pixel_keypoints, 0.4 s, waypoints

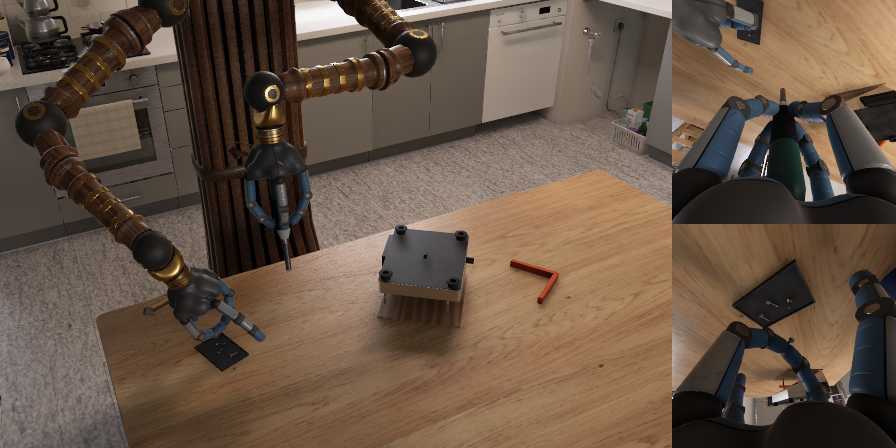R -260 238 1566, 43 65 63, 47 -75 46, 0, tips 0 -7 163, 117 0 177, 0 8 163, -115 0 177. L -119 -12 1473, 10 92 39, -21 -36 91, 26, tips 0 22 178, 23 0 178, 0 -23 179, -22 -1 178. Base. Camera 1832, -4 -86 -51

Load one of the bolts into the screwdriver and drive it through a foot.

R359607495392648499397638495t500515486i499500500m499477478r499500500 L438413499444486495446494504t501479487i466496477m499536475r535499475 B500500500
